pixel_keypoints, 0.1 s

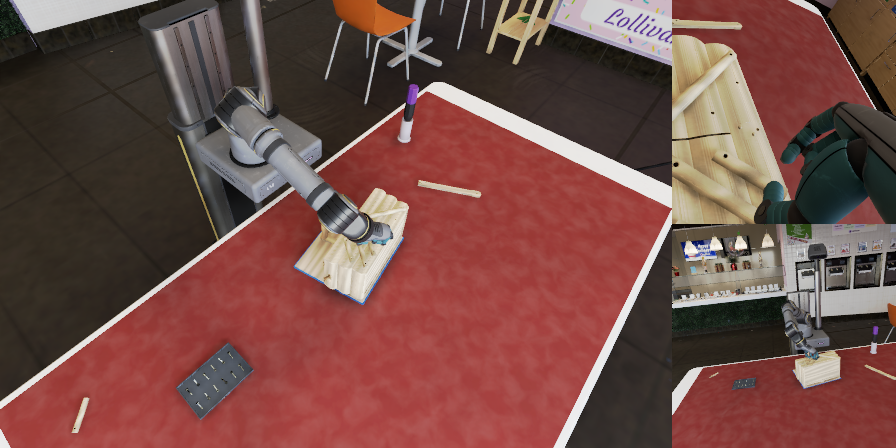R 87 45 949, -11 44 89, 99 -6 15, 11, tips 13 22 91, 15 54 91, 6 37 54. Base. Camera 946, 1 -61 -79

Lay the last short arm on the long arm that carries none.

R548494463532529468542528467t501501499i500500500m500499507 B500500500
